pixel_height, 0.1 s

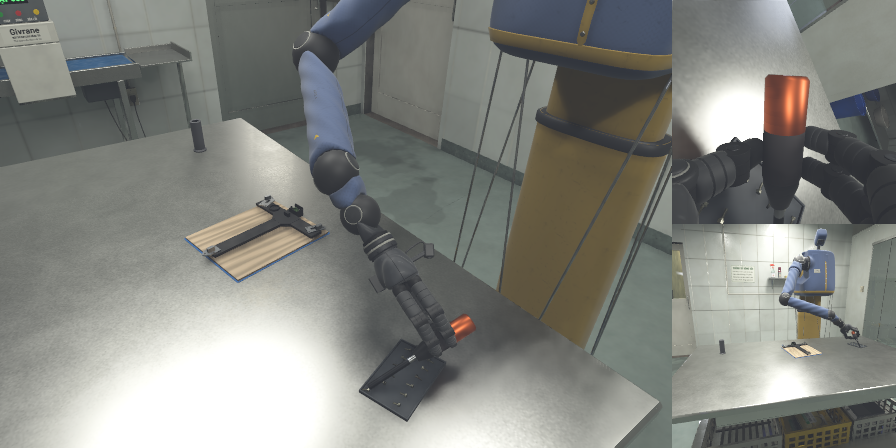R 180 596 555, 51 59 -63, -8 -70 -71, 28, tips 0 -27 176, 15 24 178, -15 24 178. Base. Camera 669, 0 54 84, 100 0 0

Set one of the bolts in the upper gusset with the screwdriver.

R436338074500500500485t500521492i500485495m500483494
